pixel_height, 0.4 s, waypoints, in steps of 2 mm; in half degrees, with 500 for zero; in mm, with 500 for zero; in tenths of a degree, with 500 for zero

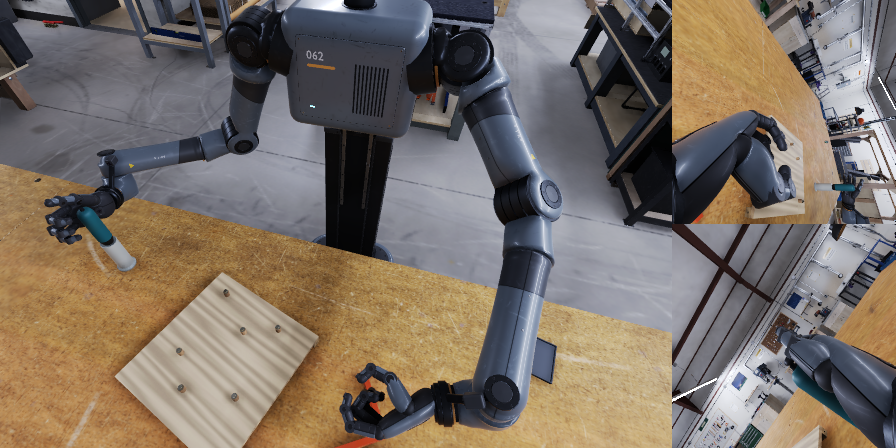R -529 561 471, 67 -23 -71, -74 -18 -64, 0, tips 67 95 79, 27 81 105, 6 84 110, -16 78 105. L 35 593 152, -81 -5 58, 54 -46 71, 10, tips 17 -28 107, 26 -65 109, 6 -44 74, -13 -40 67. Base. Camera 1542, 1 76 65, 100 -2 0

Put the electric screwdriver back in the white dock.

R077207513500500500500i500500499m500500500r500500499 L350383475500500500499t500500500i500500500m500500500r500500500 B500500500
